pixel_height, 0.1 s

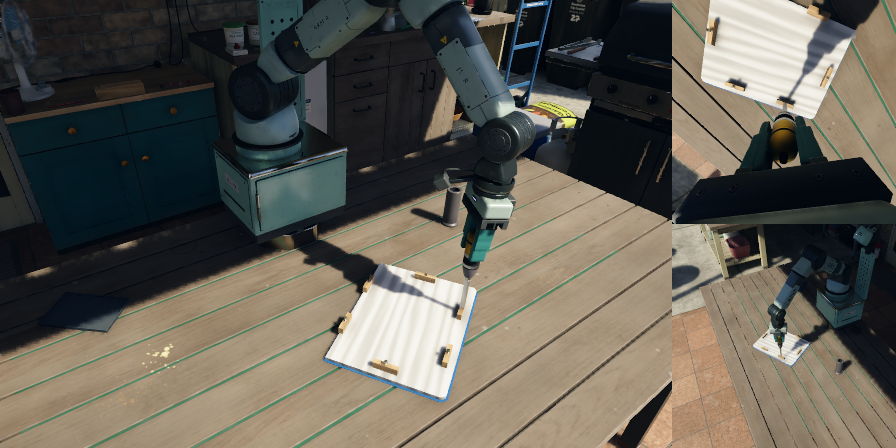R 261 524 718, -8 100 -1, -12 0 99, 32. Camera 697, 0 55 84, 100 -1 0

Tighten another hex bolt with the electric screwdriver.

R472249169500500500468
